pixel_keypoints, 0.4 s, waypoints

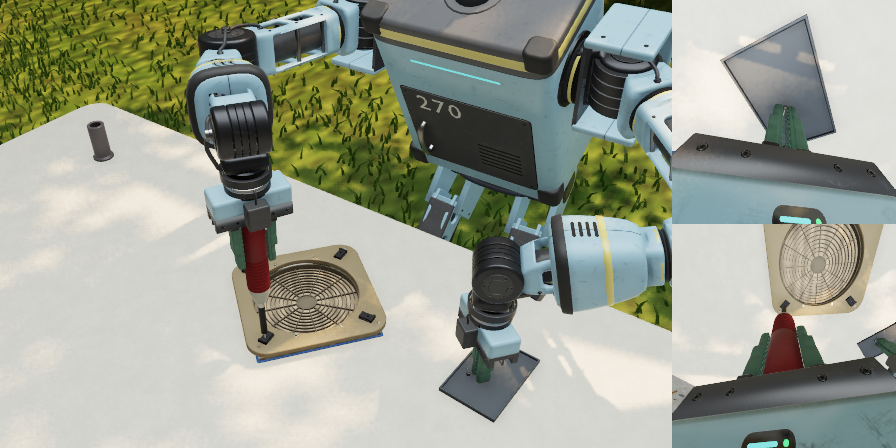R -118 45 986, 1 79 61, 91 -26 32, 36. L 226 229 1048, 2 80 60, 24 58 -78, 6. Base. Camera 837, -2 -80 -61

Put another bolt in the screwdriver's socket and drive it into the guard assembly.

R411440497404547499434535496 L652635500646725502641710498
